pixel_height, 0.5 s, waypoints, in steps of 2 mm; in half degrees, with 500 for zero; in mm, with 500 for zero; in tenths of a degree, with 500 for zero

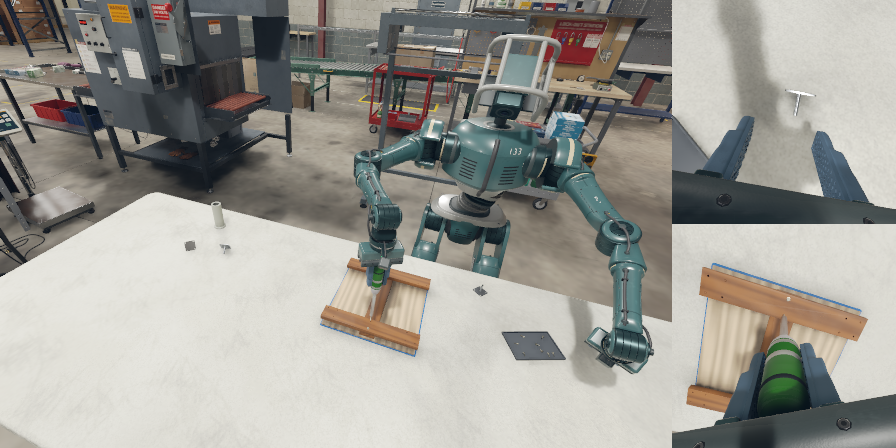R 138 631 653, 0 100 -1, -99 0 -17, 31. L 772 765 538, 47 76 44, 62 7 -78, 56. Base. Camera 1595, 2 56 82, 100 -4 0

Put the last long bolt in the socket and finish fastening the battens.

R376280482500500500469 L610355413499499489500 B500500500
